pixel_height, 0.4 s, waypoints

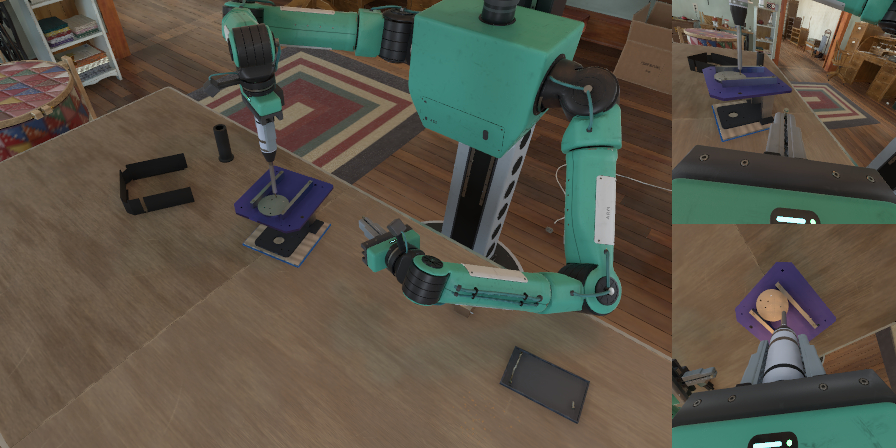R -160 586 854, 1 100 1, -48 0 88, 36. L 52 716 719, -48 16 86, 88 0 48, 2. Base. Camera 883, -1 70 71, 100 2 0

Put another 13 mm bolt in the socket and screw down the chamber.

R267139296500500500490 L365224168500500500498 B500500500
